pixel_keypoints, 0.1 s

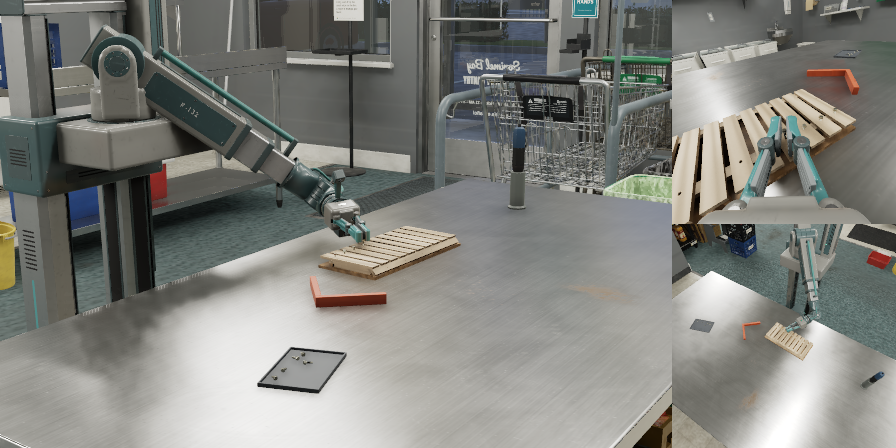R 55 22 2036, 38 39 -84, -93 17 -34, 6. Base. Camera 578, -1 -97 -25

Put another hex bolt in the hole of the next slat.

R503483500529514500520516501
